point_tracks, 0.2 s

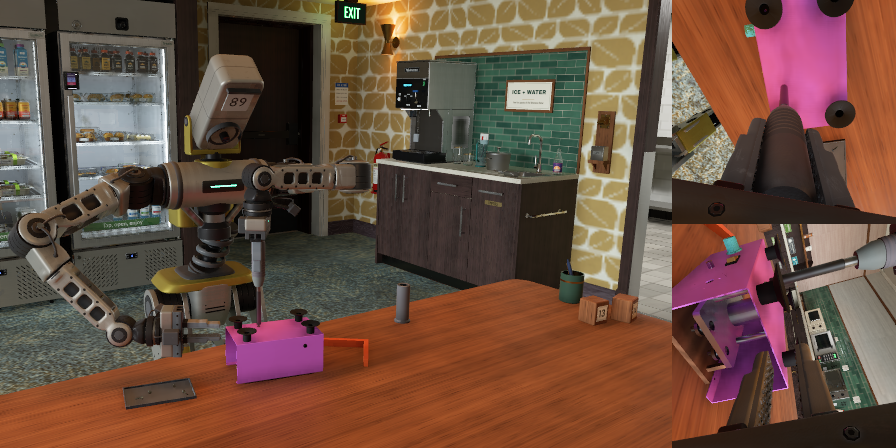R -281 249 1459, 99 2 14, 5 -97 -23, 20. L -185 96 1492, -2 98 20, 0 20 -98, 32. Base. Camera 1411, 2 -98 -20
0: (160.9, 330.0, 1.442)
1: (213.9, 338.0, 1.463)
2: (214.0, 321.9, 1.454)
10: (257.2, 213.7, 1.467)
11: (255.9, 266.2, 1.466)
12: (258.6, 260.4, 1.517)
base: (0.000, 0.000, 0.000)

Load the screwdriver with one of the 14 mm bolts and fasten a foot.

0: (154.8, 312.5, 1.432)
1: (206.8, 326.6, 1.448)
2: (208.3, 311.0, 1.436)
10: (257.1, 209.9, 1.466)
11: (256.1, 261.9, 1.469)
12: (258.3, 257.3, 1.511)
